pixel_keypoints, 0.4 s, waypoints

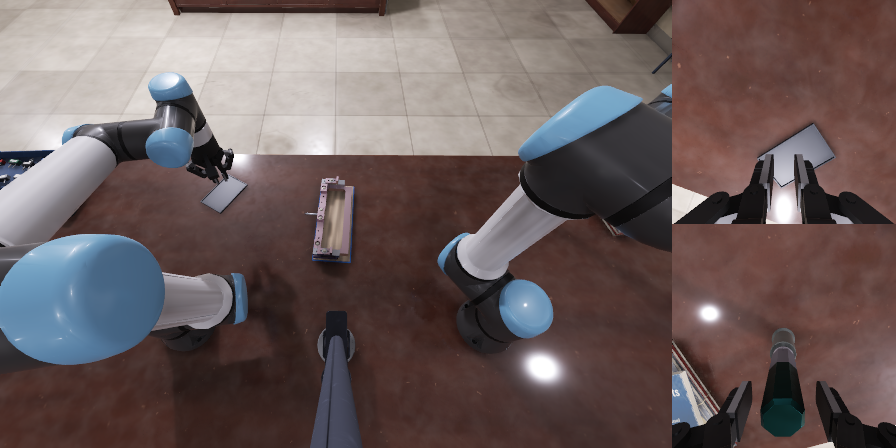R 714 -120 814, -1 51 86, -95 -28 16, 55. L -342 -142 826, 0 50 87, -91 37 -21, 18. Camera 847, 0 -50 -87

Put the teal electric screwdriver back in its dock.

R803365426777422435746411436 L366381500378429501388424499
